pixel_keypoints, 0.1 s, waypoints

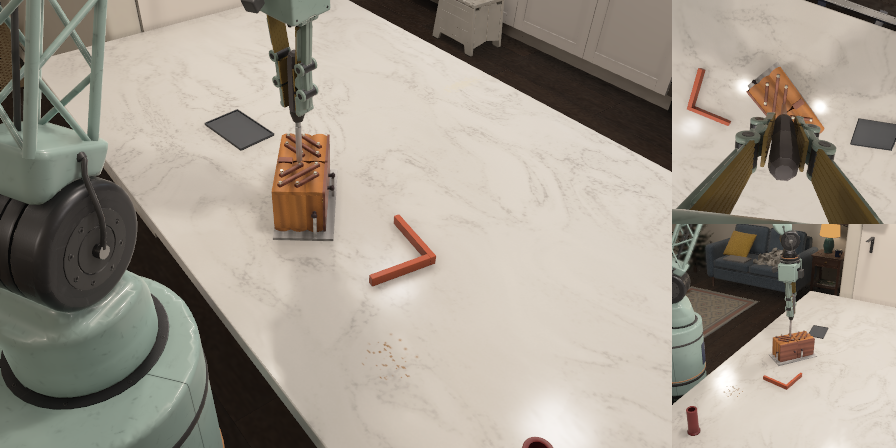R -70 -223 1130, 4 72 69, -69 -49 54, 28. Base. Camera 822, 0 -76 -65

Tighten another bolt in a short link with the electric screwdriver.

R454215501463313508456307494 B500500500
